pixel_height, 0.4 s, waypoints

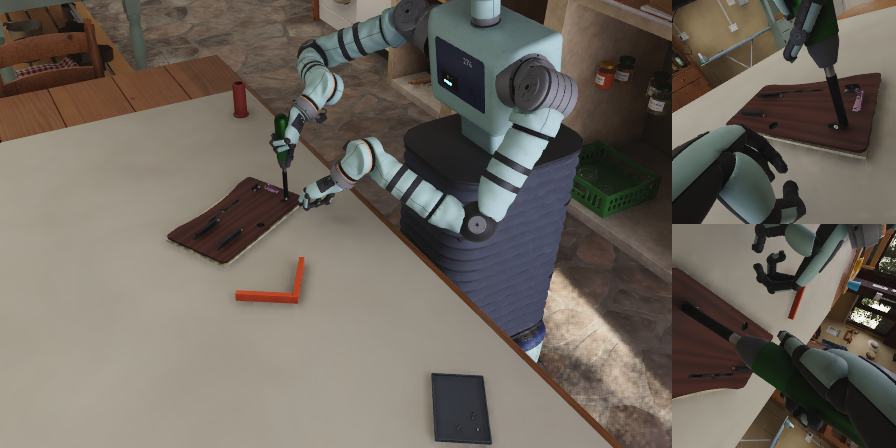R -166 839 1446, -87 49 2, 8 18 -98, 0, tips 57 79 66, 17 28 70, 4 21 56. L -50 963 1373, -13 94 31, 93 0 37, 4, tips 15 -27 91, 15 -52 92, 5 -36 62. Base. Camera 1003, 0 59 80, 100 0 0

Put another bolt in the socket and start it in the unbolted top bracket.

R265148161500500500500t497500502i500499494m500504494 L313206040500500500501t500500500i500501500m500500499 B500500500
